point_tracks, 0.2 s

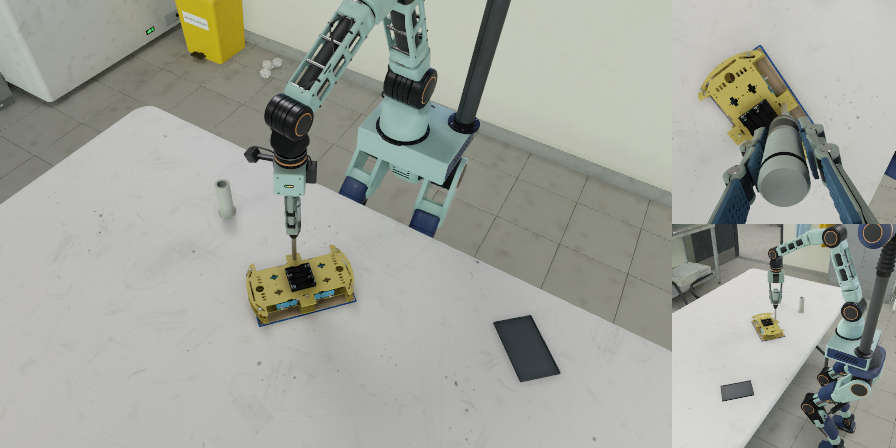R -95 -11 1130, -4 64 77, 3 -77 64, 34. Base. Camera 1830, 3 -63 -77
0: (290.5, 179.4, 1.038)
1: (291.0, 227.4, 1.113)
2: (293.0, 208.6, 1.148)
base: (0.000, 0.000, 0.000)

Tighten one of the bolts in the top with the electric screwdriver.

0: (289.5, 180.5, 1.043)
1: (290.8, 225.3, 1.123)
2: (292.2, 211.6, 1.148)
